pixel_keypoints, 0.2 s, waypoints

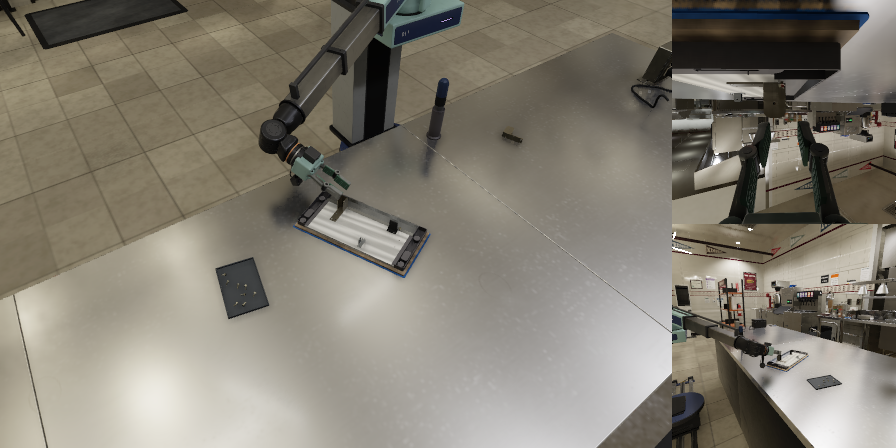R 12 -95 1172, 80 60 -4, 50 -62 61, 32. Base. Camera 1647, -1 -67 -74

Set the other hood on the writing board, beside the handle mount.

R496372488526425504532410508
